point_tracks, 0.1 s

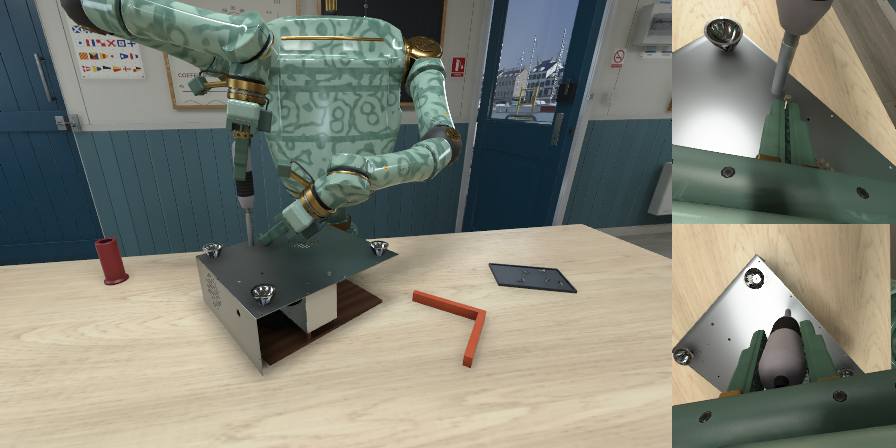R -174 -97 576, -17 93 32, -16 -34 93, 31. L -135 28 624, -75 51 42, 28 -34 90, 2. Base. Camera 364, -1 -94 -35
0: (245.6, 101.2, 0.538)
1: (238.6, 173.0, 0.552)
2: (241.9, 167.7, 0.600)
10: (310.4, 205.0, 0.573)
11: (269.6, 235.3, 0.633)
12: (264.4, 239.4, 0.614)
base: (0.000, 0.000, 0.000)

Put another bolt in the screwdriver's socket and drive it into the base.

0: (245.4, 100.8, 0.537)
1: (238.7, 172.2, 0.556)
2: (241.4, 168.0, 0.594)
10: (310.0, 209.2, 0.577)
11: (270.1, 240.0, 0.637)
12: (265.4, 243.9, 0.619)
